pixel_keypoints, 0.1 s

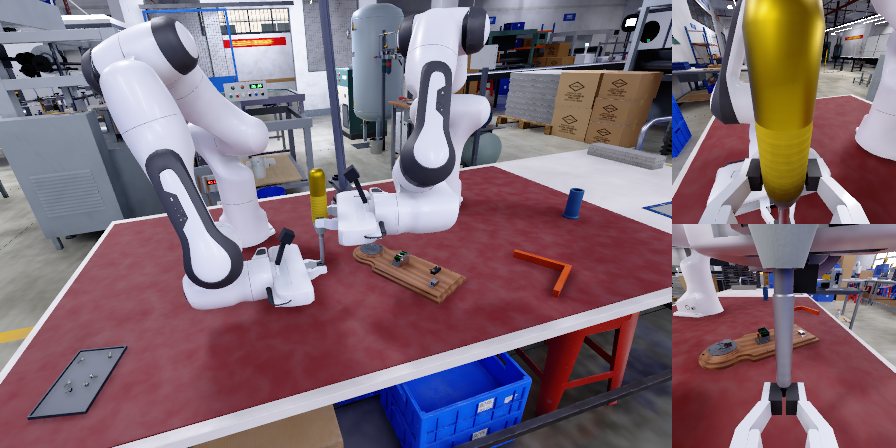R -36 98 771, 96 -16 22, 27 41 -87, 3. L -31 -14 719, -100 5 0, -2 -43 90, 34. Camera 519, -6 -90 -44

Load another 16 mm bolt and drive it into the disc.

R431577499482557503484566495 L541486502485486482484493524
